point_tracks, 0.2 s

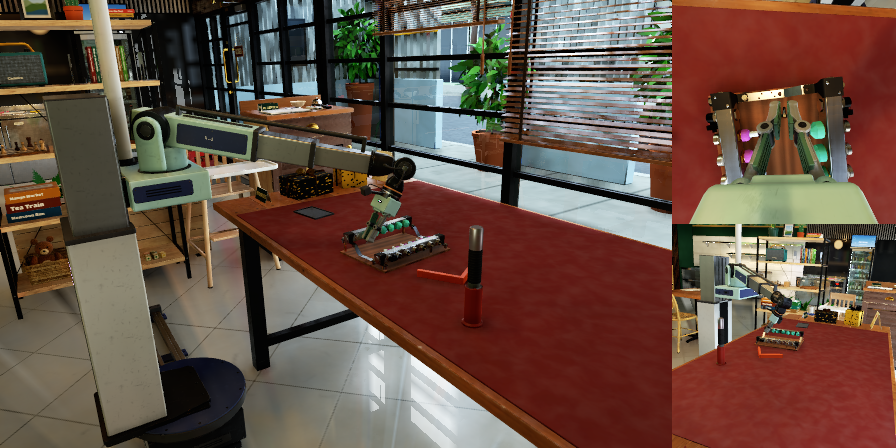R 101 37 1553, -45 89 10, -52 -35 78, 8. Base. Camera 593, -4 -95 -31
0: (386.3, 200.0, 1.541)
1: (370.9, 236.9, 1.542)
2: (365.6, 233.5, 1.564)
base: (0.000, 0.000, 0.000)

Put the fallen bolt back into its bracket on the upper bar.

0: (382.3, 198.2, 1.522)
1: (368.6, 235.6, 1.541)
2: (364.1, 232.6, 1.555)
